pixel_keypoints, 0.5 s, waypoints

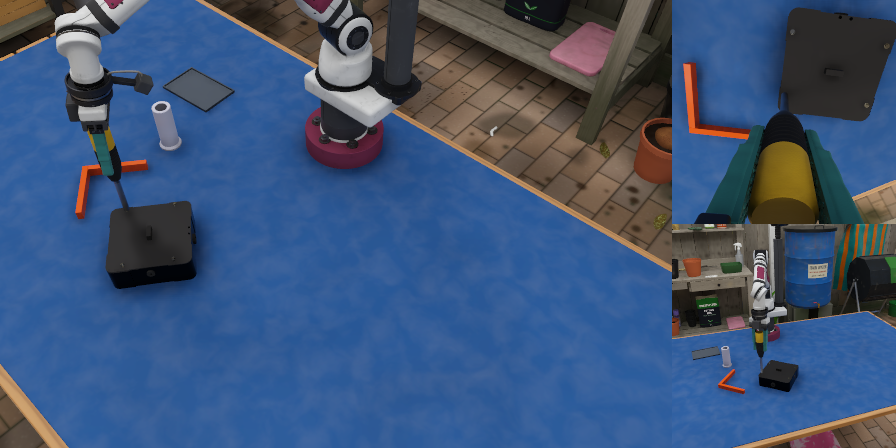R -398 -113 1108, -9 66 75, 19 75 -64, 36. Camera 961, 0 -64 -77

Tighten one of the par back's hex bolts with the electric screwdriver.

R261323504274399493274411514
